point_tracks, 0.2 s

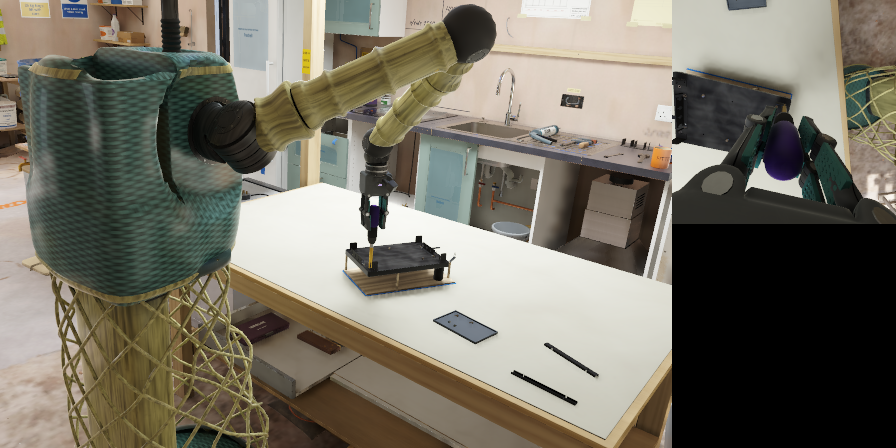R 108 -8 1725, -3 94 35, -95 8 -30, 32. Base. Camera 800, 4 -94 -34
0: (374.6, 180.4, 1.684)
1: (380.6, 219.6, 1.733)
2: (363.8, 220.9, 1.717)
base: (0.000, 0.000, 0.000)

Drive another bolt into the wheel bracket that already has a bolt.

0: (374.5, 180.2, 1.684)
1: (375.5, 219.7, 1.728)
2: (369.0, 220.3, 1.722)
